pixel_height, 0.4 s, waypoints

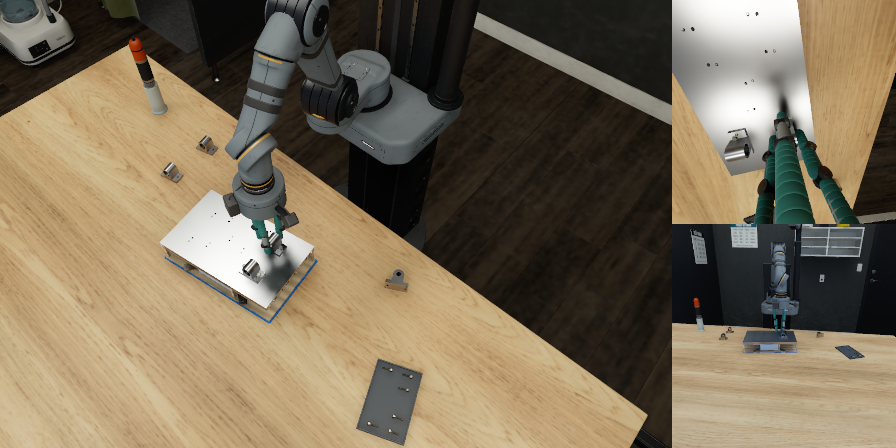R -149 990 636, 0 100 0, 4 1 100, 34. Base. Camera 1080, 0 83 56, 100 0 0

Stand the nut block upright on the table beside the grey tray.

R268238090500500500511 B500500500
